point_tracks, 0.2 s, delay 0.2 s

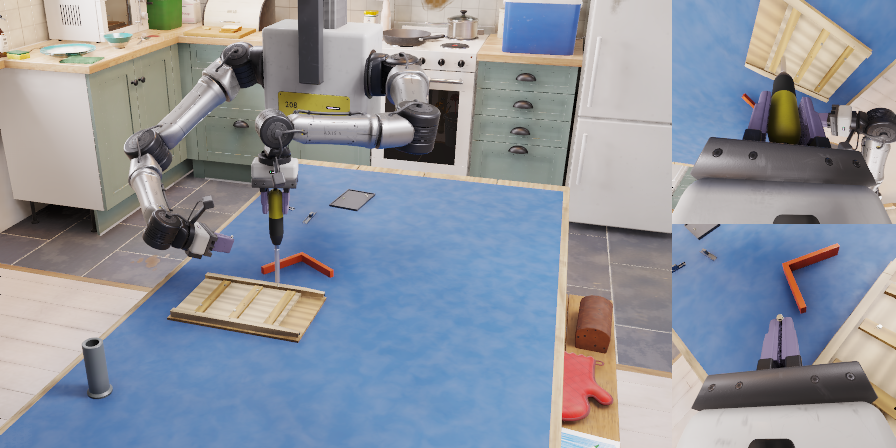R -274 50 1816, 80 21 56, 47 36 -81, 2. L -131 -39 1581, -1 93 38, -100 -2 3, 32. Base. Camera 877, 0 -91 -41
0: (181.3, 233.4, 1.748)
1: (223.9, 241.5, 1.824)
2: (226.9, 244.9, 1.807)
10: (273.7, 152.0, 1.535)
11: (262.9, 204.9, 1.581)
12: (286.7, 205.4, 1.580)
base: (0.000, 0.000, 0.000)

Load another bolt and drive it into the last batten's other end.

0: (181.0, 233.3, 1.747)
1: (223.8, 241.7, 1.822)
2: (226.6, 244.7, 1.806)
10: (273.5, 151.5, 1.534)
11: (270.0, 204.6, 1.579)
12: (279.2, 204.8, 1.579)
